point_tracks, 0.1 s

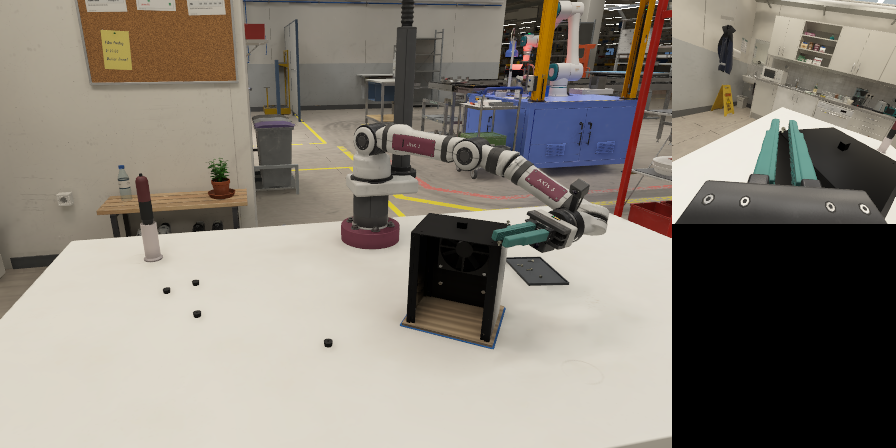R 288 24 780, -87 13 -48, -48 -45 75, 13. Camera 497, -1 -94 -34
0: (548.8, 227.5, 0.838)
1: (511.1, 241.8, 0.768)
2: (496.5, 232.6, 0.793)

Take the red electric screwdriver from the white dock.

0: (548.7, 219.5, 0.834)
1: (510.8, 233.2, 0.764)
2: (496.1, 224.3, 0.788)
